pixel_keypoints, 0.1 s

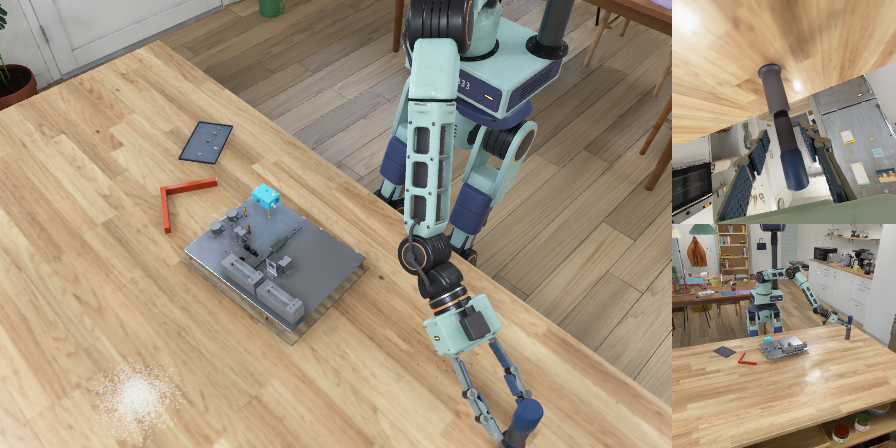R 263 293 897, 43 89 -15, 88 -38 30, 52. Base. Camera 1765, 0 -66 -75

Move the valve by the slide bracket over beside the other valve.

R624646501640770501679736502
